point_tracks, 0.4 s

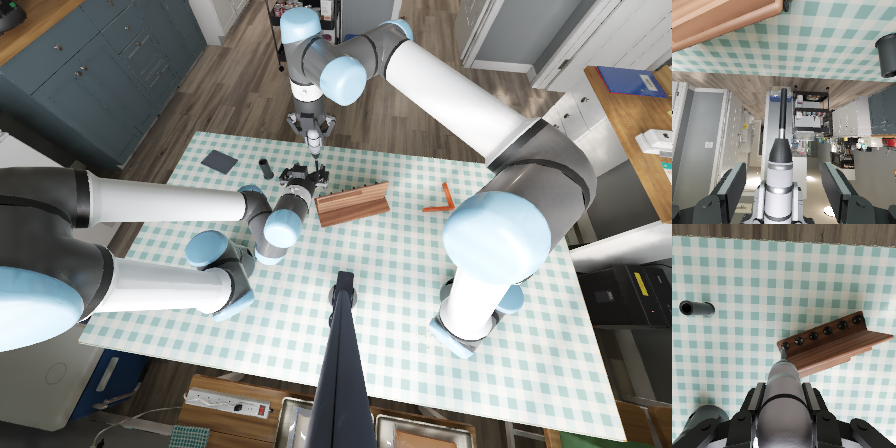R -67 -261 679, 0 40 91, 100 9 -4, 36. L -82 -171 690, 12 -67 73, -99 -9 9, 70. Camera 842, 0 -42 -91
0: (308.5, 101.4, 0.570)
1: (303.8, 136.4, 0.681)
2: (321.9, 137.7, 0.678)
10: (299.0, 189.3, 0.602)
11: (294.2, 166.6, 0.694)
12: (322.9, 168.6, 0.686)

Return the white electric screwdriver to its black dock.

0: (308.3, 101.1, 0.569)
1: (305.2, 136.3, 0.679)
2: (320.3, 137.4, 0.677)
10: (304.3, 186.9, 0.610)
11: (297.4, 163.1, 0.697)
12: (326.1, 165.4, 0.693)
